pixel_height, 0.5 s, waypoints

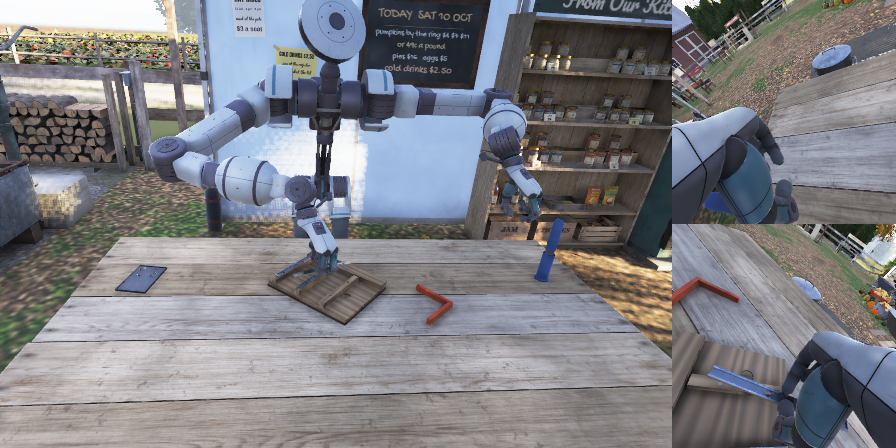R -9 644 1024, -2 100 8, 52 8 -85, 3, tips 24 40 133, 27 71 135, 9 56 79. L 606 496 1145, 1 100 0, -57 0 82, 13, tips 24 -35 134, 26 -82 136, 8 -55 93. Base. Camera 750, 2 43 90, 100 -5 0

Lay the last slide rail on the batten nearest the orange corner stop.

R343272083492465496497t501507497i501493497m500500500 L516218254500500500501t500501500i500500500m500500500 B500500500
